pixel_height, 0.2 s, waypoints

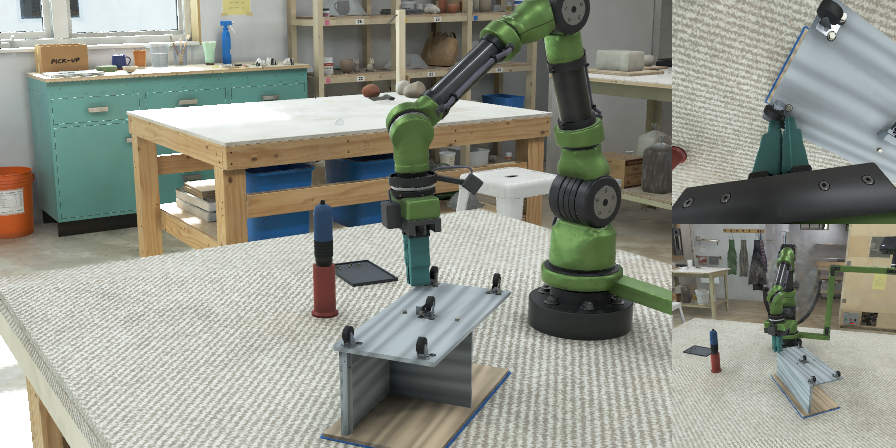R 114 400 1354, 6 100 -2, 22 -4 -97, 6. Camera 540, 0 23 97, 100 2 0

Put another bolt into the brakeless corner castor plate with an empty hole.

R417276139500500500515
